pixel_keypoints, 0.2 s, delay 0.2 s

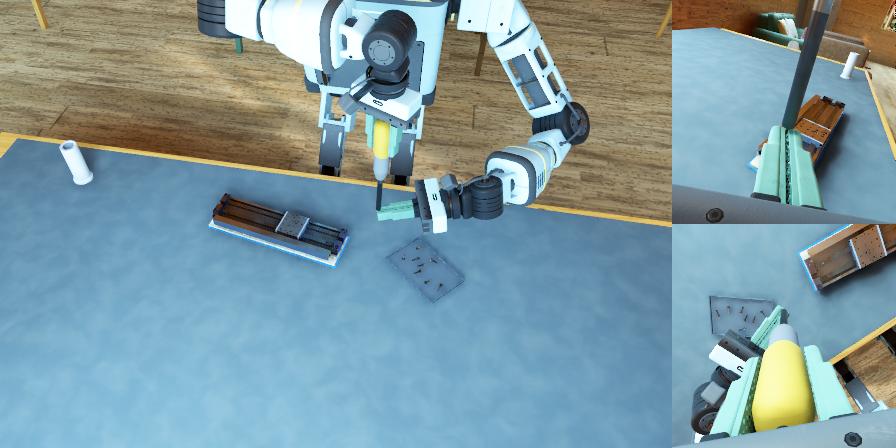R 84 -143 1027, 1 65 76, -81 -44 39, 34. L 96 -22 1167, -99 15 8, -6 -75 65, 1. Base. Camera 1013, -1 -65 -76

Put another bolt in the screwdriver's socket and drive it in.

R549297499550383506541375493 L604469501545475504546491498 B500500500
